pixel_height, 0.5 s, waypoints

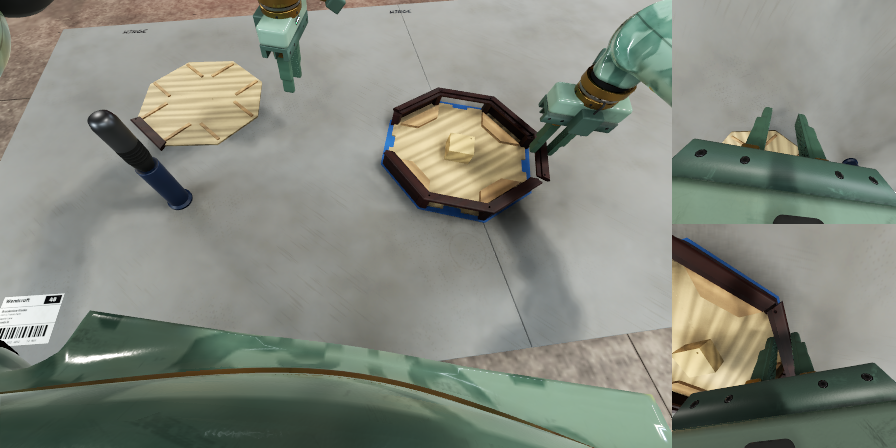R 413 436 377, 0 100 0, 97 0 -24, 21. L -85 369 489, 0 100 0, -24 0 -97, 34. Base. Camera 490, 0 90 43, 100 0 0

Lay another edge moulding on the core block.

R541147049500500500497 L291077121 B500500500
